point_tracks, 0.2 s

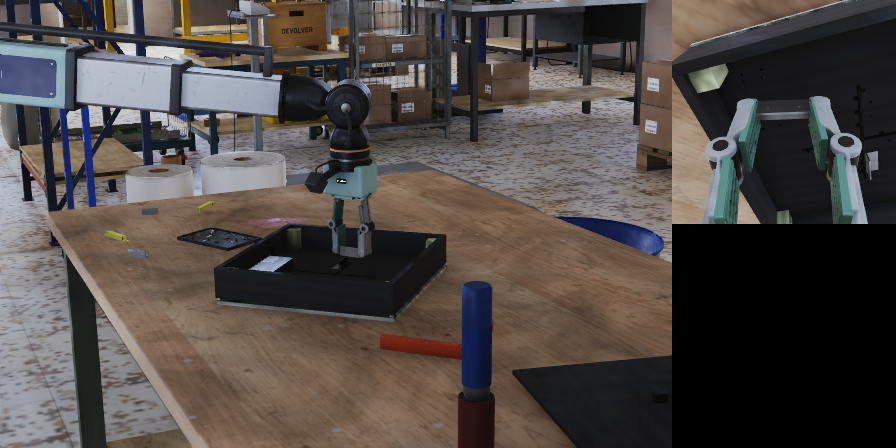R 26 33 1795, 2 97 25, -84 -12 54, 35. Base. Camera 583, -2 -97 -25
0: (349.4, 170.4, 1.765)
1: (365.5, 246.0, 1.780)
2: (336.6, 241.6, 1.809)
base: (0.000, 0.000, 0.000)

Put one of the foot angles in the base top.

0: (353.5, 165.1, 1.836)
1: (367.7, 236.8, 1.857)
2: (343.2, 234.4, 1.876)
